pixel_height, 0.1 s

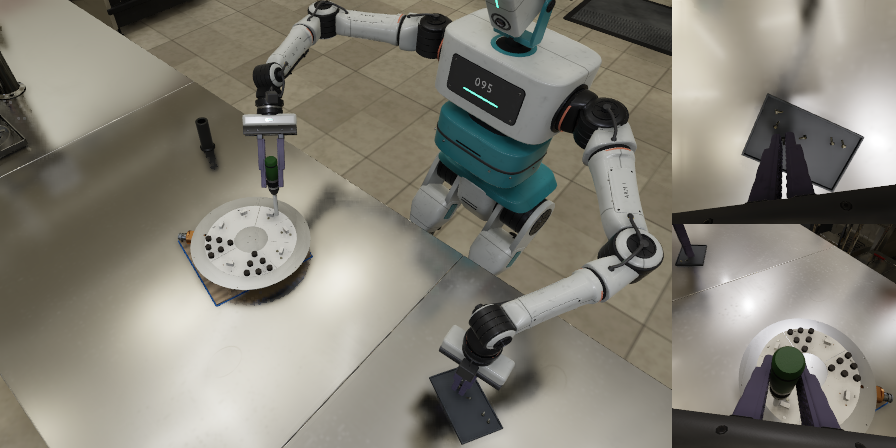R -145 843 859, 4 71 -71, -100 0 -6, 30. L 279 999 409, 0 100 0, 79 0 -62, 6. Base. Camera 1025, 1 76 65, 100 -1 0

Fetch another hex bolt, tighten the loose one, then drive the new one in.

R272184176500500500470 L459385027500485500494 B500500500
